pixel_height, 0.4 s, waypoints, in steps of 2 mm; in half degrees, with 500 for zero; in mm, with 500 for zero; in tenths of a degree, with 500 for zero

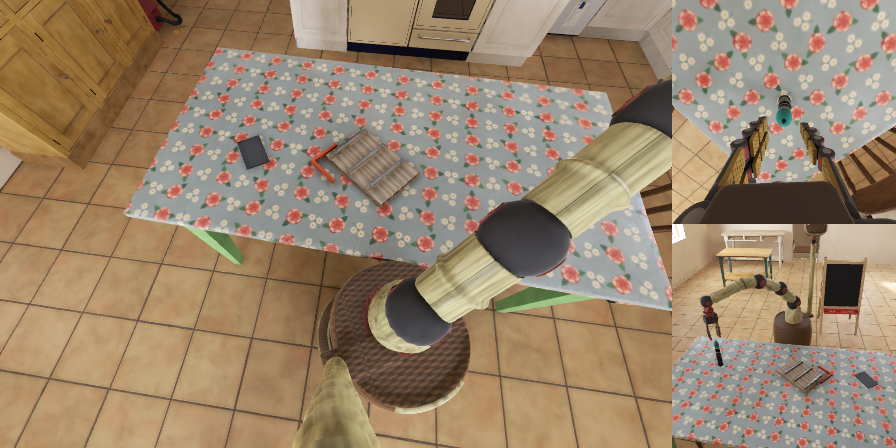R 770 578 504, 1 100 -1, 74 0 67, 52. Base. Camera 1624, 0 91 40, 100 0 0

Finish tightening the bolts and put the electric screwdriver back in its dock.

done
